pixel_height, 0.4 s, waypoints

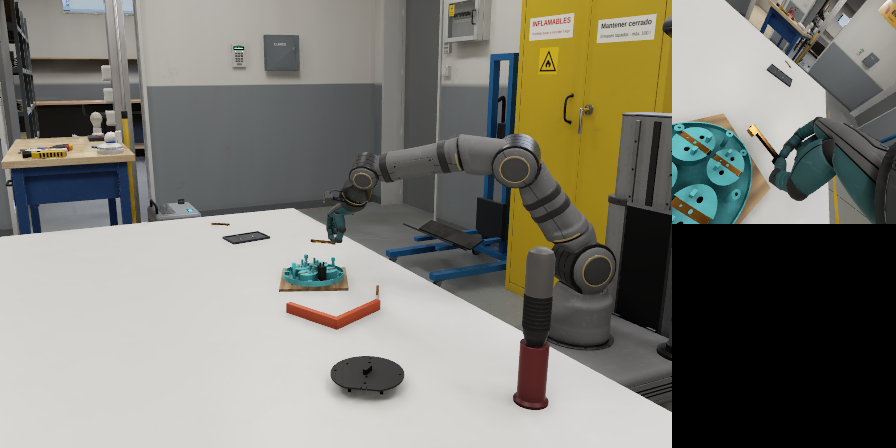R -7 381 1391, -12 99 -4, -34 0 94, 0, tips 15 32 90, 16 46 92, 5 38 53. Base. Camera 448, 0 23 97, 100 1 0

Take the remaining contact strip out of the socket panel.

R343236068501501500501t500504498i500497498m500500501 B500500500
